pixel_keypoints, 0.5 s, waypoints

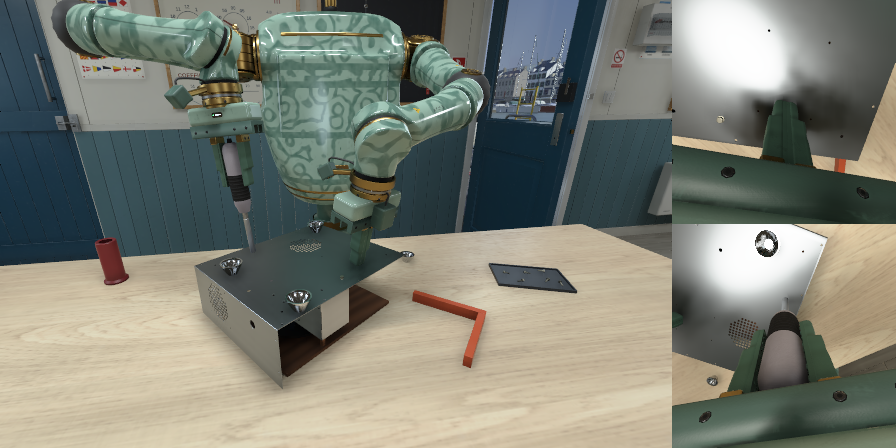R -173 -79 552, 9 95 30, -97 2 24, 31. L 38 57 546, -12 87 47, 73 -24 64, 0. Base. Camera 364, -1 -94 -35

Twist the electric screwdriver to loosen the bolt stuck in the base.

R387325498412431500391434497 L532460506524550507517555507 B500500500
